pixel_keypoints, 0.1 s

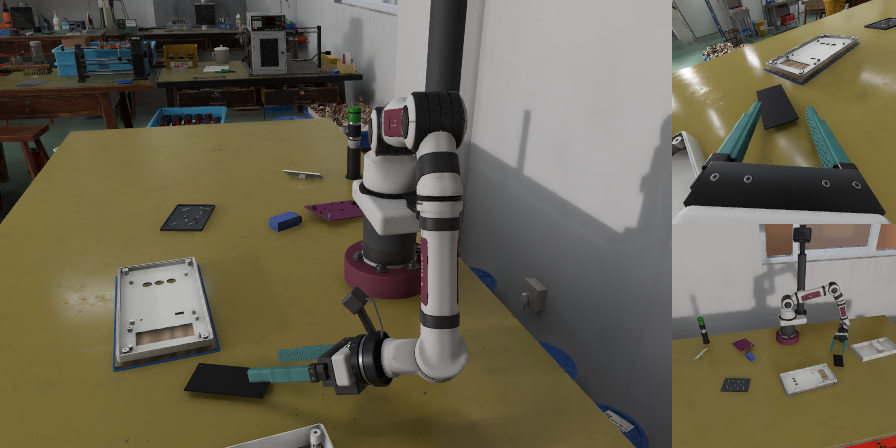R -89 197 794, -88 16 45, 43 -14 89, 65. Camera 1303, 0 -91 -41

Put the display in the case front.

R495694470405699504452692494
